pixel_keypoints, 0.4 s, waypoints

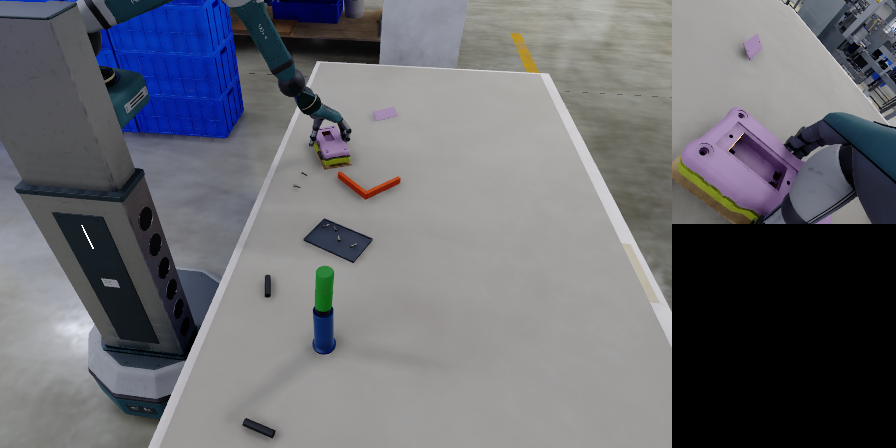R -23 -262 1422, -4 74 67, 97 -15 21, 88, tips 15 -7 125, 21 97 126, 4 96 126. Base. Camera 1551, 0 -75 -66

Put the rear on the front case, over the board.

R493324503477378504506374502t501521503i500483502m499494500 B500500500
